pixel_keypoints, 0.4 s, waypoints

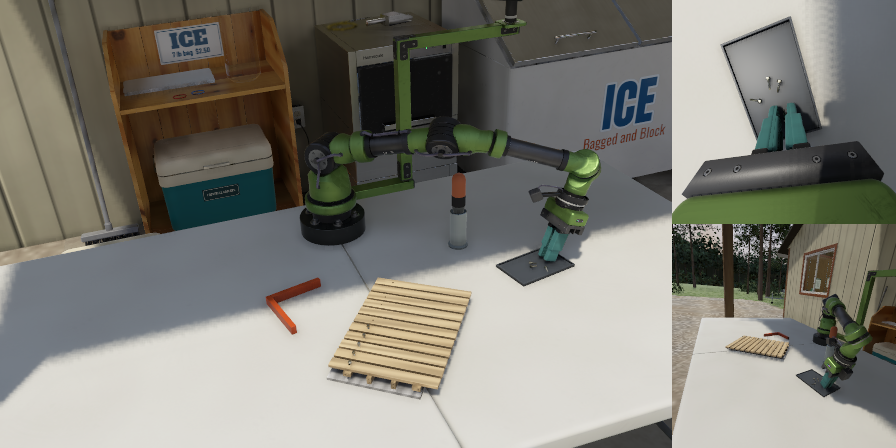R 489 68 1528, -25 89 37, -32 -44 84, 11. Camera 1622, -8 -87 -49

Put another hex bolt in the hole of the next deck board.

R729472500713546502707539498
